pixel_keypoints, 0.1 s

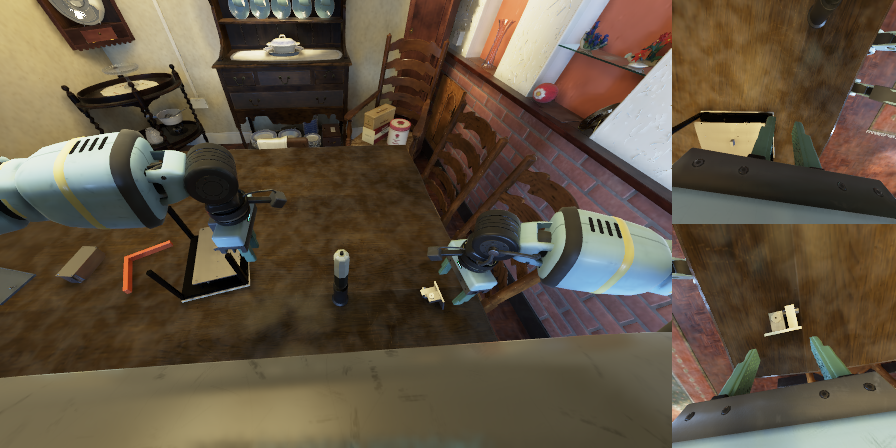R 290 154 566, 0 65 76, -12 -76 64, 71. L -187 58 498, 0 64 76, 6 76 -64, 24. Base. Camera 633, 0 -64 -77

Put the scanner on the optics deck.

R631558527617618528603572518 L397483500
